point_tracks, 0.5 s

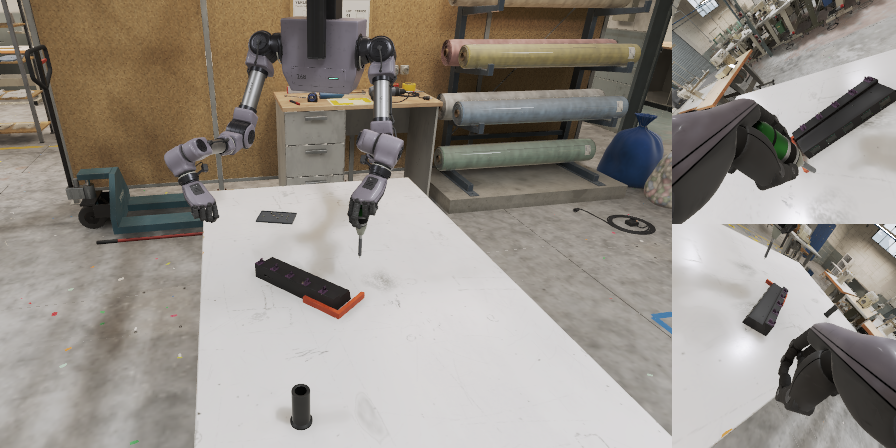R -415 -4 1519, -2 89 45, 72 32 -61, 0, tips 15 41 108, 21 49 109, 5 44 70, -11 41 62, -27 38 56. L 72 -9 1362, -2 89 46, 62 -35 70, 29, tips 15 -24 124, 22 -68 125, 5 -68 125, -12 -43 56, -28 -40 51. Base. Camera 831, 2 -89 -45
0: (203.1, 187.6, 1.465)
1: (205.5, 220.8, 1.525)
2: (208.9, 222.8, 1.513)
3: (0.015, 0.041, 0.108)
4: (0.021, 0.049, 0.109)
5: (0.005, 0.044, 0.070)
6: (-0.011, 0.041, 0.062)
7: (-0.027, 0.038, 0.056)
10: (361.8, 181.6, 1.306)
11: (364.7, 216.9, 1.379)
12: (354.9, 222.7, 1.345)
13: (0.015, -0.024, 0.124)
14: (0.022, -0.068, 0.125)
15: (0.005, -0.068, 0.125)
16: (-0.012, -0.043, 0.056)
17: (-0.028, -0.040, 0.051)
base: (0.000, 0.000, 0.000)

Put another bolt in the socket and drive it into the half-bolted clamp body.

0: (203.1, 187.5, 1.464)
1: (205.5, 220.8, 1.525)
2: (208.9, 222.8, 1.512)
3: (0.016, 0.042, 0.107)
4: (0.021, 0.049, 0.108)
10: (361.8, 181.2, 1.305)
11: (363.2, 217.5, 1.372)
12: (356.5, 221.4, 1.349)
13: (0.019, -0.057, 0.112)
14: (0.022, -0.051, 0.120)
15: (0.004, -0.052, 0.118)
base: (0.048, -0.026, -0.112)
